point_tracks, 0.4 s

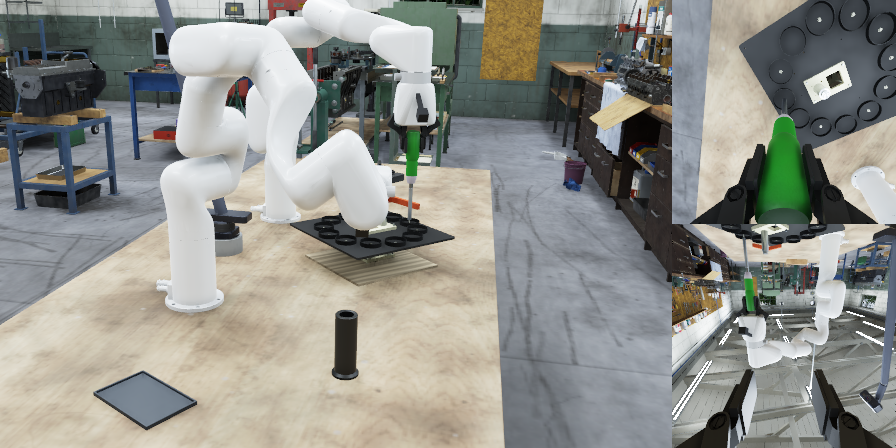R 53 -104 1275, 4 -29 96, -100 -3 3, 52. L 195 -206 1682, -1 96 30, -100 2 -10, 34. Camera 596, 2 -96 -29
0: (362.9, 183.7, 1.160)
1: (381.5, 169.5, 1.274)
2: (343.9, 168.5, 1.276)
10: (413.9, 93.8, 1.647)
11: (401.5, 141.8, 1.680)
12: (422.4, 141.6, 1.685)

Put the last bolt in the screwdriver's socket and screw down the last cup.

0: (362.9, 183.6, 1.160)
1: (381.5, 169.5, 1.274)
2: (343.9, 168.4, 1.276)
10: (413.9, 94.9, 1.648)
11: (408.1, 142.8, 1.682)
12: (415.8, 142.7, 1.684)
